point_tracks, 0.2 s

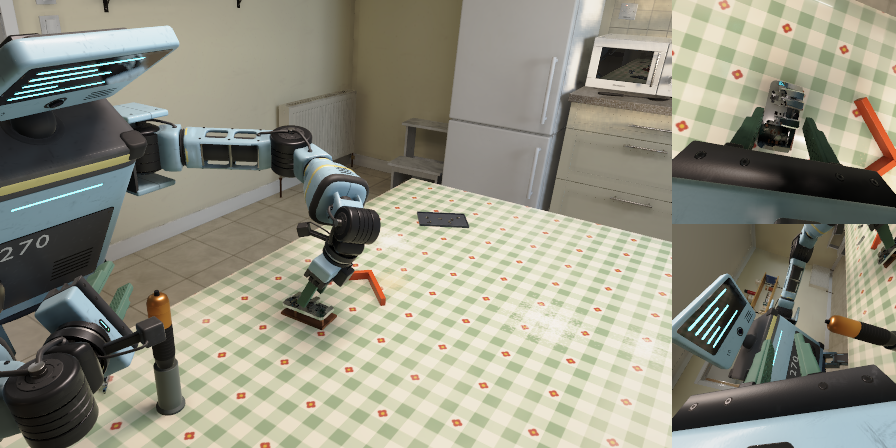R -293 76 716, -7 -47 88, 45 77 45, 30. L -50 148 1150, -43 70 57, 51 -34 79, 56. Base. Camera 1429, 3 -91 -41
0: (82.1, 341.0, 0.610)
1: (100.7, 266.8, 0.704)
2: (124.6, 294.3, 0.727)
10: (335.5, 255.2, 1.081)
11: (320.8, 285.2, 1.180)
12: (301.2, 300.8, 1.120)
base: (0.000, 0.000, 0.000)

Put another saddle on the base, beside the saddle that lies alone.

0: (82.0, 341.1, 0.610)
1: (100.6, 266.9, 0.704)
2: (124.5, 294.3, 0.727)
10: (326.4, 250.6, 1.051)
11: (310.8, 286.2, 1.138)
12: (297.2, 296.6, 1.099)
